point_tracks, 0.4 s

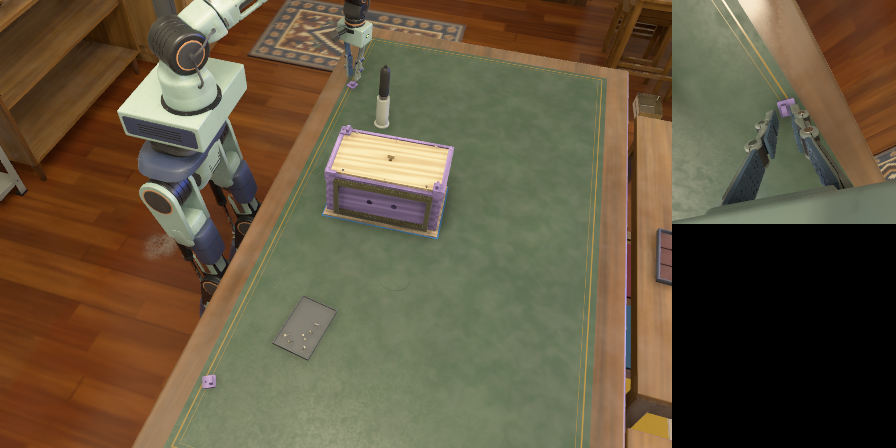R 58 -502 1943, 0 64 77, -81 -45 37, 20. Base. Camera 2000, -1 -64 -77
0: (353.4, 39.1, 1.851)
1: (357.5, 73.2, 1.936)
2: (347.5, 69.0, 1.951)
base: (0.000, 0.000, 0.000)

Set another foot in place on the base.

0: (353.2, 42.3, 1.860)
1: (357.4, 76.0, 1.944)
2: (347.5, 71.7, 1.959)
